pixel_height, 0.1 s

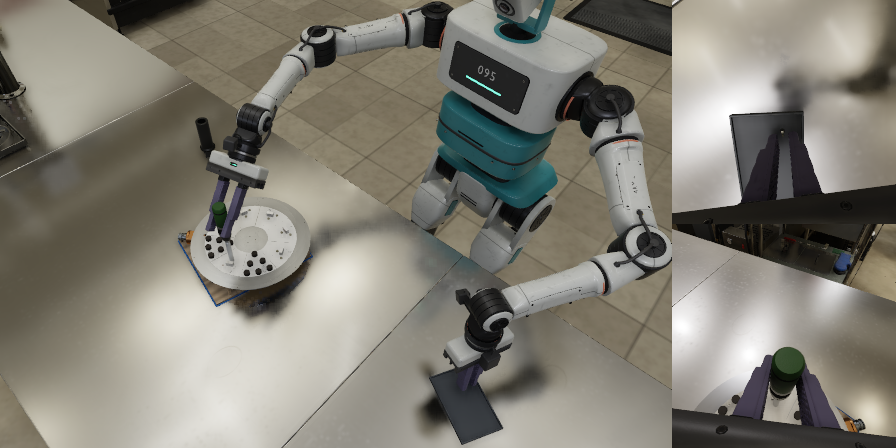R -254 842 707, -32 70 -64, -89 0 45, 30. L 297 1006 424, 4 99 -9, 91 0 42, 14. Base. Camera 1025, 1 76 65, 100 -1 0

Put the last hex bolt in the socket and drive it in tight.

R218228184500500500470 L466381015 B500500500
